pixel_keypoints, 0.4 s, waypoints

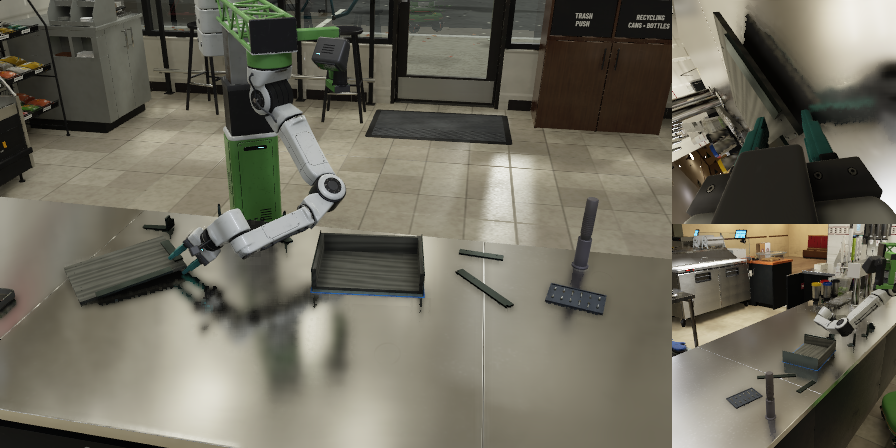R -456 112 1842, -76 50 43, 62 74 24, 47. Base. Camera 965, -1 -89 -45

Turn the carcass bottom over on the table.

R368519498336544501355569499
